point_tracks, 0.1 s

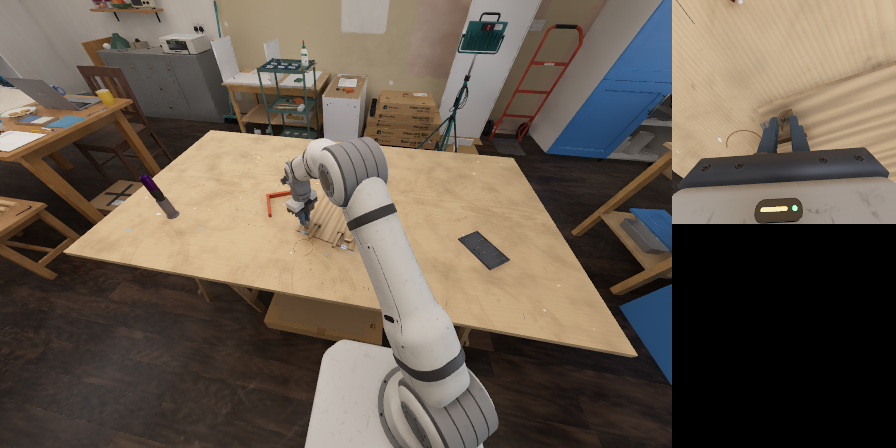R -120 -15 868, 0 68 74, 61 -58 54, 16. Base. Head 10 48. Camera 675, 0 -67 -74
0: (300.6, 195.4, 0.780)
1: (300.7, 221.8, 0.858)
2: (307.1, 216.5, 0.878)
base: (0.000, 0.000, 0.000)
head: (0.182, 0.836)

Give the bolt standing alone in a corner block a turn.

0: (300.5, 195.6, 0.779)
1: (301.5, 221.9, 0.858)
2: (306.3, 216.5, 0.878)
